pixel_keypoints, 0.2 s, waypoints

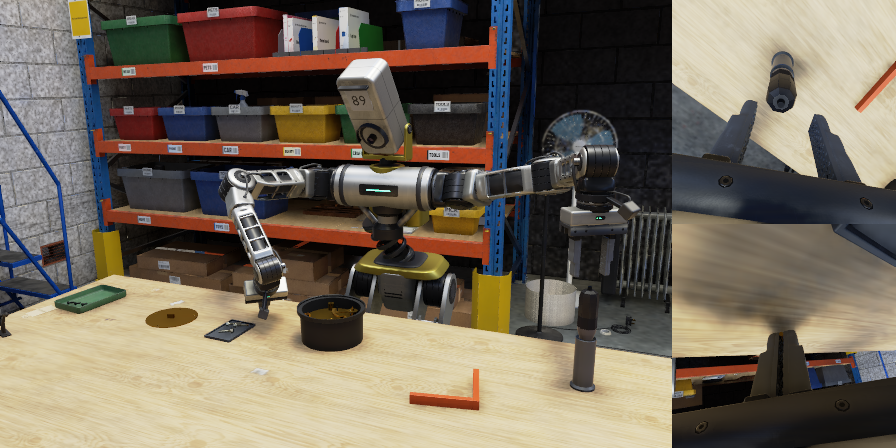R -202 227 1612, -16 53 83, -97 8 -24, 2. L 491 87 1119, 3 97 23, -100 5 -8, 50. Base. Camera 602, -3 -97 -23

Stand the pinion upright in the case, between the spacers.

R432581497431613494426614496 L755475500
